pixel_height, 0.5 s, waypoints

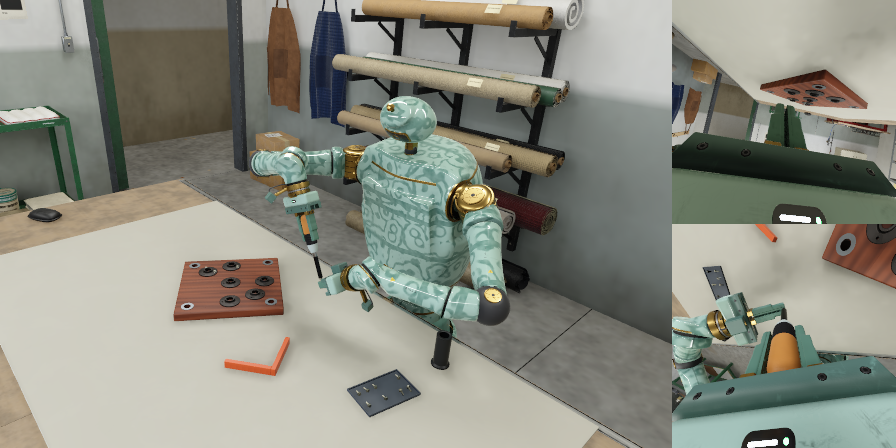R -48 622 1269, 27 91 -30, -60 41 69, 31. L -4 745 1221, -55 53 64, -75 1 -66, 3. Base. Camera 863, 2 42 91, 100 -4 0

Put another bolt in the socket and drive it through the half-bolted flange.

R310238235499500501469 L323283119500500500497 B500500500
